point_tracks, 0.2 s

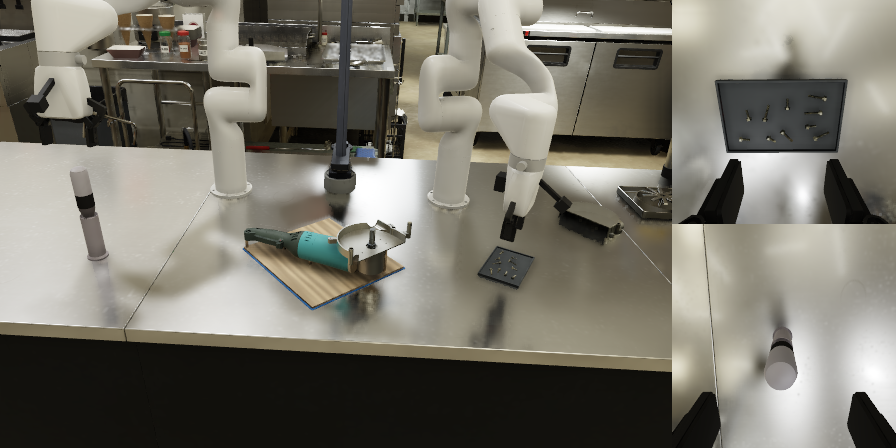R -568 -180 1090, -4 95 31, -100 -5 4, 89. L 407 5 1179, -2 87 49, -54 40 -74, 60. Camera 674, 3 -88 -48
0: (61.2, 80.3, 1.053)
1: (93.4, 139.8, 1.088)
2: (43.5, 137.6, 1.092)
10: (522.3, 177.3, 1.121)
11: (506.8, 232.1, 1.150)
12: (516.6, 218.3, 1.209)

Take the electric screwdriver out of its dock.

0: (64.7, 86.8, 1.064)
1: (96.4, 145.5, 1.099)
2: (47.0, 143.3, 1.103)
10: (522.3, 177.3, 1.121)
11: (506.8, 232.1, 1.150)
12: (516.7, 218.3, 1.209)
